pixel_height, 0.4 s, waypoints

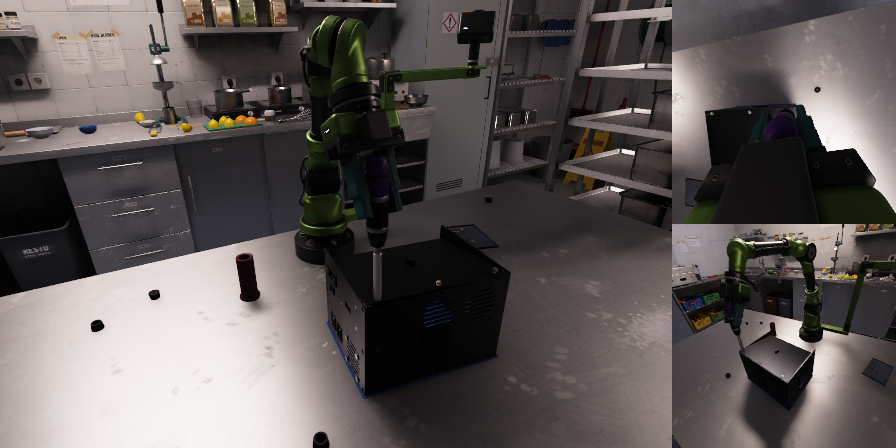R 50 192 465, 19 90 -39, -90 0 -43, 34. Camera 524, -1 42 91, 100 3 0

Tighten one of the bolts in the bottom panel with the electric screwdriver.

R378210326502500501490
